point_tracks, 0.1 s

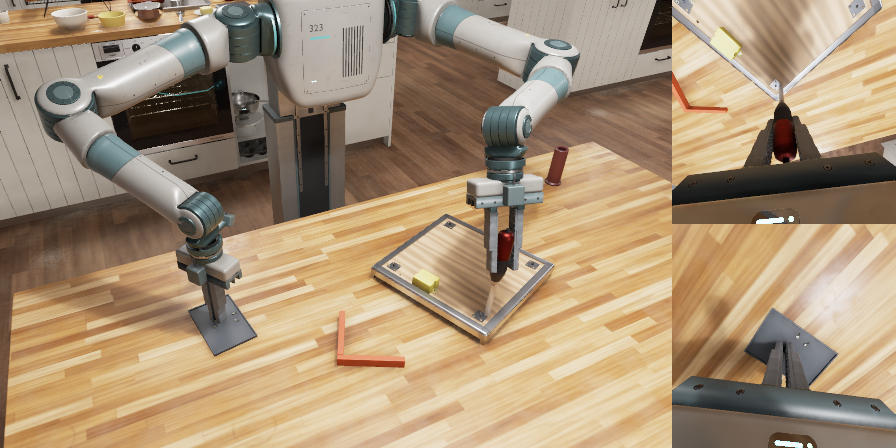R -253 194 1110, 0 81 58, 86 29 -41, 6. L 317 76 985, 5 97 25, 99 -9 14, 32. Camera 820, 0 -81 -58
0: (209.0, 271.1, 1.040)
1: (212.4, 311.3, 1.115)
2: (221.8, 315.8, 1.105)
10: (503.1, 201.4, 0.955)
11: (514.2, 261.6, 0.989)
12: (488.5, 264.4, 0.981)

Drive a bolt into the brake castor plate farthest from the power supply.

0: (209.0, 270.8, 1.041)
1: (212.8, 311.2, 1.116)
2: (221.2, 315.2, 1.106)
10: (503.1, 201.2, 0.954)
11: (511.9, 261.6, 0.988)
12: (491.0, 263.9, 0.982)
